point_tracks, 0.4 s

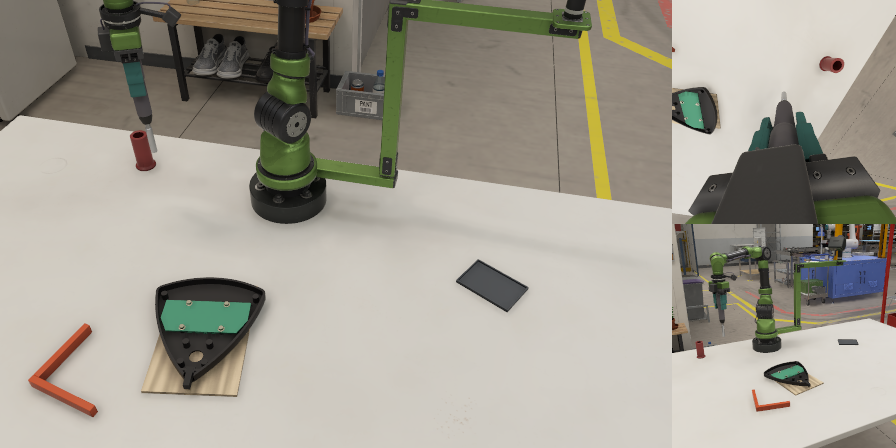R -381 -267 1169, -2 74 67, -29 -65 71, 34. Camera 878, 0 -74 -67
0: (122.4, 23.2, 1.089)
1: (136.6, 90.4, 1.150)
2: (135.0, 76.8, 1.188)

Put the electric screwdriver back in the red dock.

0: (110.7, 7.3, 1.148)
1: (122.8, 68.0, 1.221)
2: (125.4, 63.2, 1.236)
